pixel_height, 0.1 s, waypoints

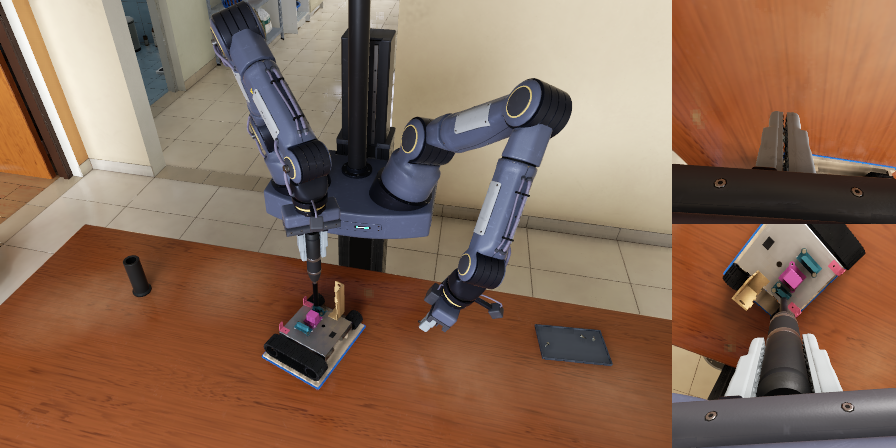R -59 687 765, 0 100 0, -96 0 -27, 32. L 189 854 706, -36 92 16, -41 0 -91, 2. Base. Camera 915, -1 62 78, 100 1 0

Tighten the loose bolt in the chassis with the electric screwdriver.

R312252226500500500468 L425323061500500500498 B500500500
